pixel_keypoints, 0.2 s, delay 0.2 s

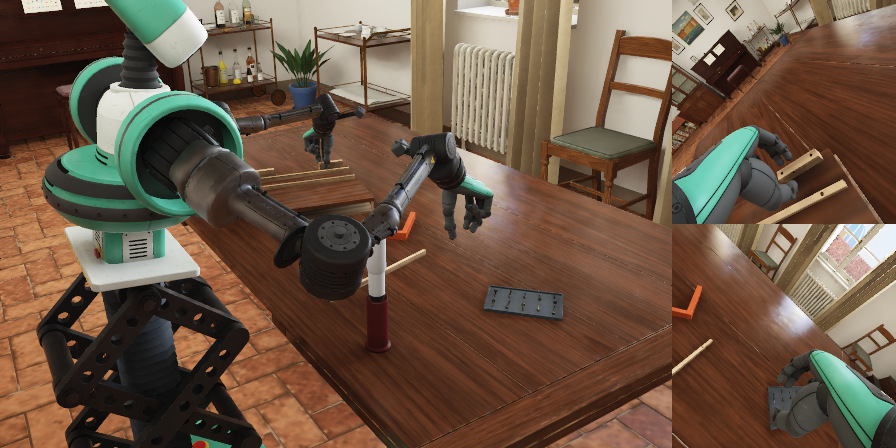R 248 8 1292, 4 91 42, 76 -30 57, 36, tips 14 21 124, 23 72 126, 6 72 126, -10 40 66, -21 39 59. L -36 -185 1969, 2 90 43, 29 41 -87, 28, tips 15 -25 124, 24 -68 126, 6 -68 125, -10 -40 65, -21 -39 59. Base. Camera 706, -4 -91 -41

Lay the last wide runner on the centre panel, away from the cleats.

Rt500500500i500500500m500500500r500500500l499500500 L486336494488397496485391492t500500500i500500500m500500500r500500501l500500500
